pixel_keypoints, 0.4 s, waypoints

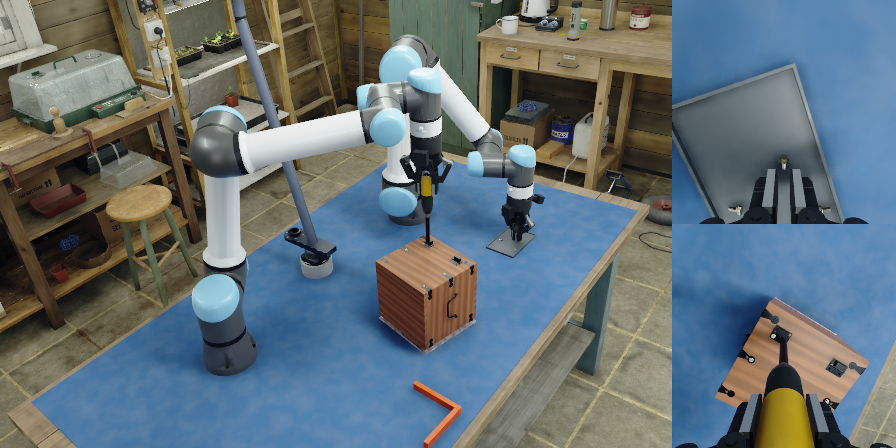R 229 -96 1574, 10 84 54, 92 14 -38, 29. L 570 31 1971, 10 83 54, 48 44 -76, 8. Camera 1183, -10 -84 -54

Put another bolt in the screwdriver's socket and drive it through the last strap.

R588378500582440499597443501 L680468501681520499673512503
